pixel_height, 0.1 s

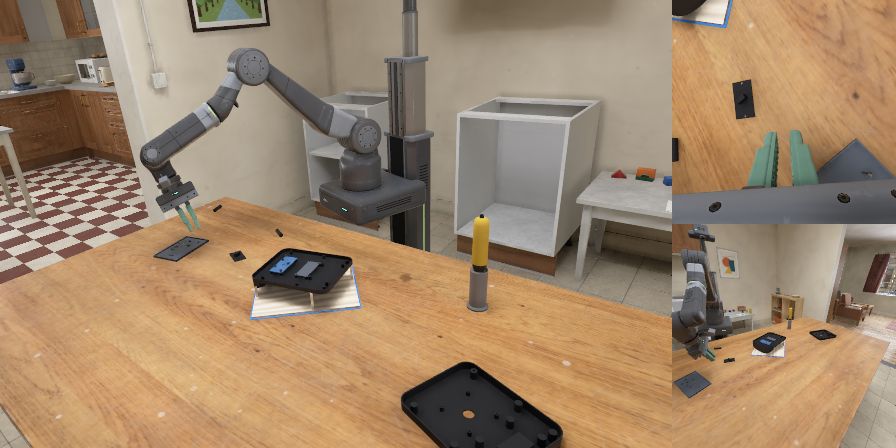R -461 525 1265, 38 90 -21, -87 28 -40, 11. Base. Camera 630, -3 40 92, 100 8 0

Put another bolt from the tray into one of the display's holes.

R188225102497484508500
